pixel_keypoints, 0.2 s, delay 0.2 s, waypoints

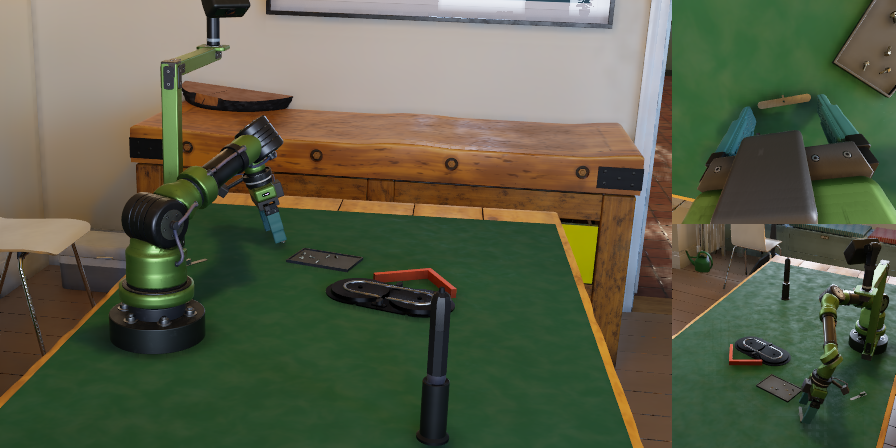R -146 16 2245, 26 90 36, 29 28 -92, 89. Camera 1449, 3 -96 -29

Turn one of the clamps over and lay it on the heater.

R425447501
